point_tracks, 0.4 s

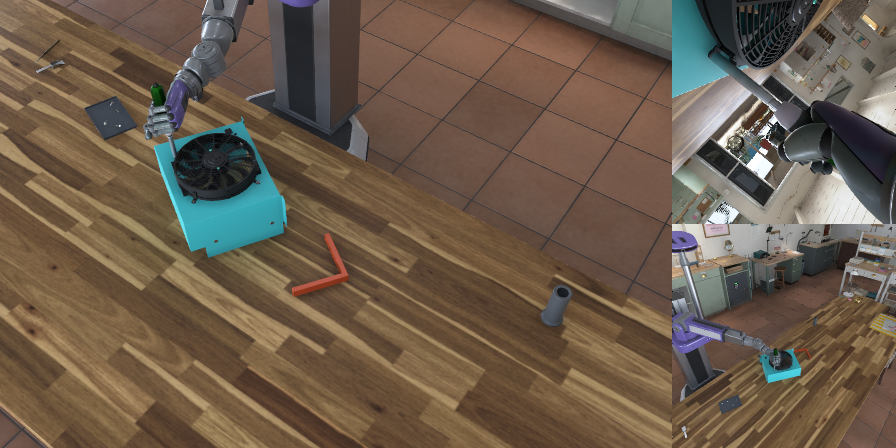R -438 -214 1576, -93 34 -13, 36 80 -48, 0, tips 35 65 102, 19 32 74, 5 29 74, -9 26 68, -20 28 64. Base. Camera 1344, 0 -63 -77
0: (189.1, 108.7, 1.592)
1: (136.2, 122.9, 1.581)
2: (138.3, 129.5, 1.572)
3: (0.035, 0.065, 0.102)
4: (0.019, 0.032, 0.074)
5: (0.005, 0.029, 0.074)
6: (-0.009, 0.026, 0.068)
7: (-0.020, 0.028, 0.064)
base: (0.000, 0.000, 0.000)

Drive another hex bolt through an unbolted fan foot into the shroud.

0: (189.6, 110.1, 1.594)
1: (136.6, 123.8, 1.583)
2: (138.6, 130.4, 1.573)
3: (0.034, 0.068, 0.100)
4: (0.019, 0.032, 0.073)
7: (-0.017, 0.028, 0.058)
